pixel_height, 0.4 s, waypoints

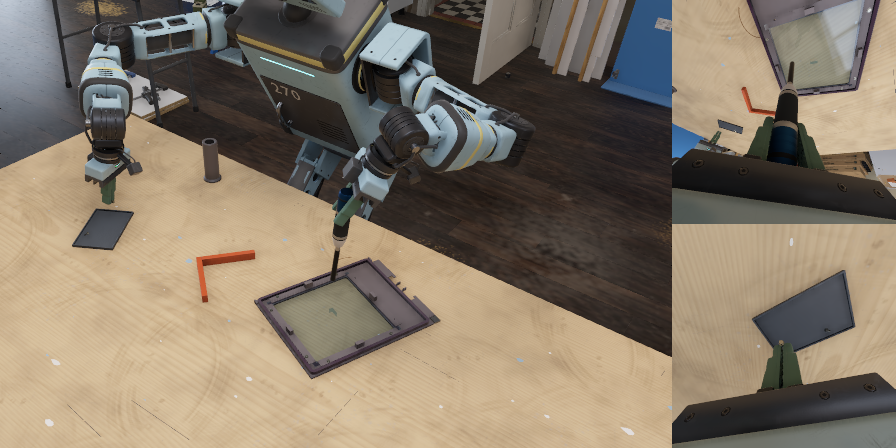R -509 923 1327, -17 98 5, -33 -1 -94, 2. L 37 751 1054, -50 86 1, 7 5 -100, 30. Base. Camera 989, 2 59 80, 100 -4 0

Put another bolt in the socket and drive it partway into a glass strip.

R146183083487509465498 L283172260505499511470 B500500500
